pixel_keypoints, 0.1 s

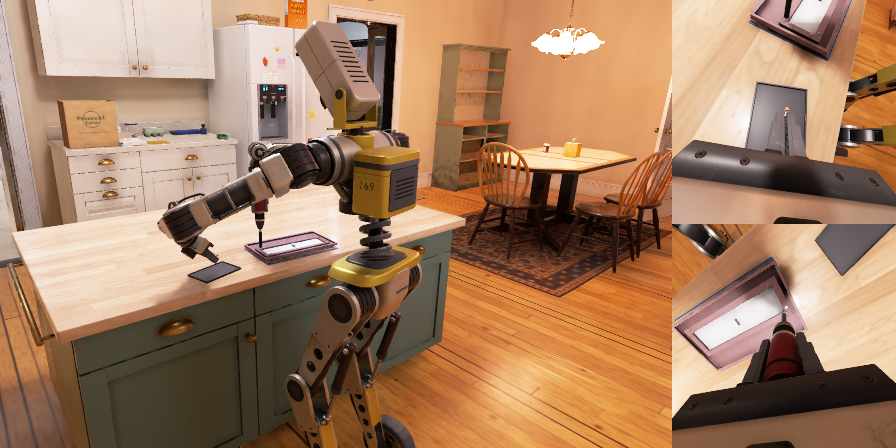R -276 -54 1665, -2 95 30, -93 9 -35, 35. L -402 114 1514, 42 55 72, 77 21 -60, 2. Base. Camera 620, 2 -95 -30

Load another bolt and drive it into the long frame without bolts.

R422425499426473495421474503 L354521500379551502377550498 B500500500
